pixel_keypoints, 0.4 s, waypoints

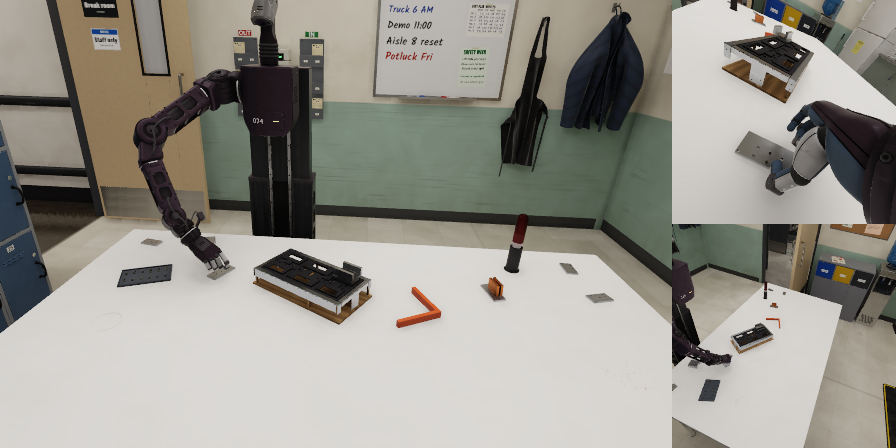R -361 134 1265, 19 77 60, 81 22 -54, 30, tips 13 10 91, 13 69 92, 6 37 62, -8 34 55, -18 33 50. Base. Camera 671, 2 -91 -41

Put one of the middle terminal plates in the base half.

R370527508382563511390569517t500501501i500500500m500500500r500500500l500500500
